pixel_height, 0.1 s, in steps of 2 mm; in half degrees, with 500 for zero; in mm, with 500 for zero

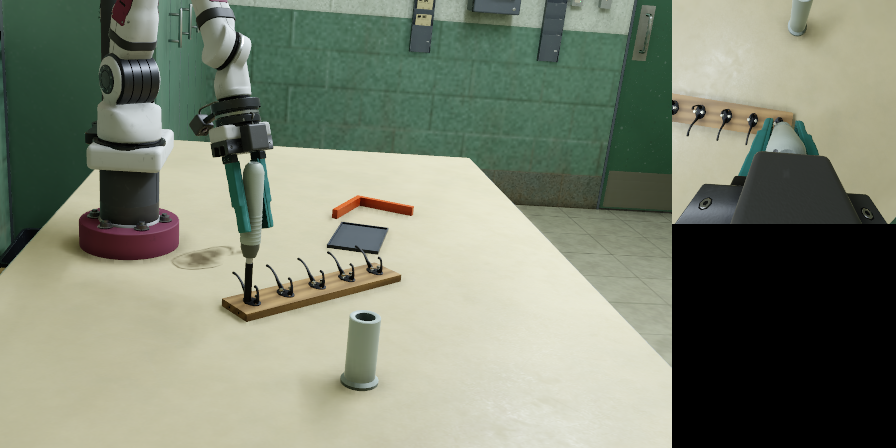R -88 352 1078, 23 94 -25, -72 -1 -70, 30. Camera 1252, 2 31 95, 100 -8 0

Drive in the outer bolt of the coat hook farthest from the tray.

R254223448500500500470
